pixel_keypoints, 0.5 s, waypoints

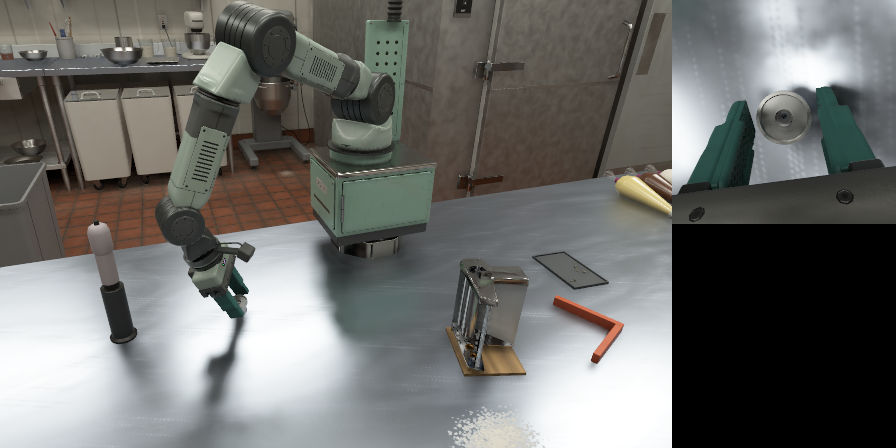R -199 155 915, 32 73 61, -2 64 -77, 48. Camera 579, 1 -90 -44

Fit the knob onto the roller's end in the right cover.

R373552499403606480400618520
